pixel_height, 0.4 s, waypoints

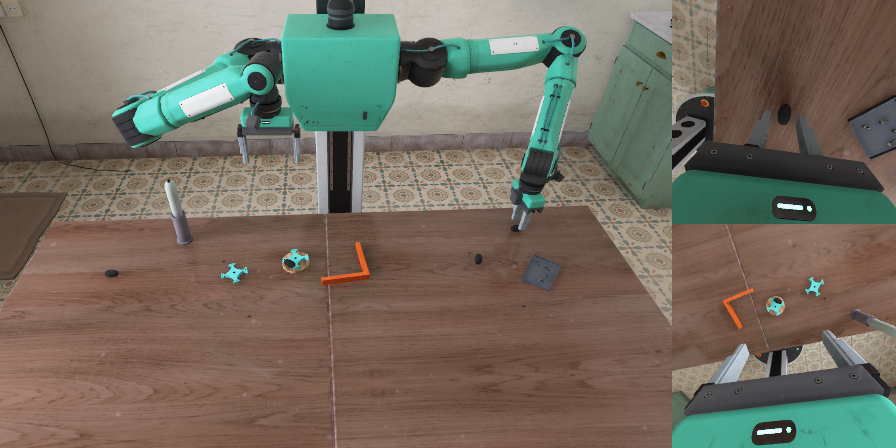R -155 628 970, 0 100 0, -100 0 0, 110. L 550 950 1113, 0 100 0, 15 0 -99, 38. Base. Camera 989, 0 65 76, 100 0 0

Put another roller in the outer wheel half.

R271157361 L517225019500500500500 B500500500
